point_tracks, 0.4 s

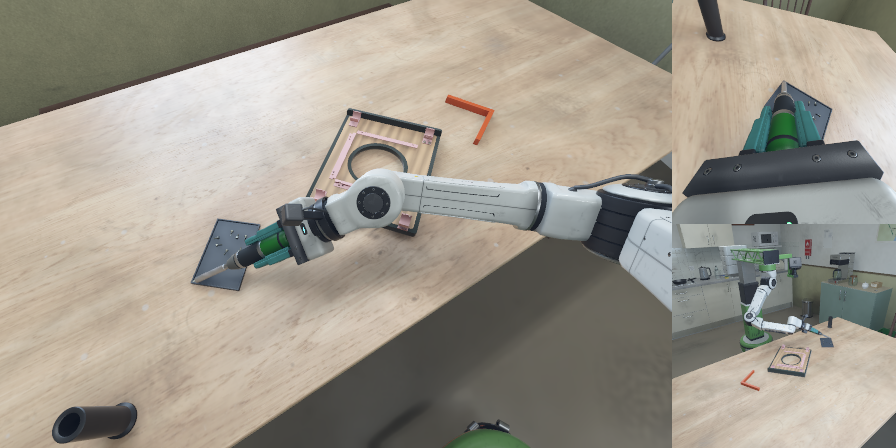R -131 47 512, -85 38 36, -38 -92 8, 31. Base. Head -31 59. Camera 556, 0 -51 -86
0: (316.7, 223.6, 0.468)
1: (264.1, 263.9, 0.510)
2: (253.5, 236.4, 0.514)
base: (0.000, 0.000, 0.000)
head: (-0.546, 1.033)

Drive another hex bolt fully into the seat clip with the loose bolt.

0: (316.2, 224.8, 0.469)
1: (258.1, 256.4, 0.507)
2: (258.3, 246.0, 0.518)
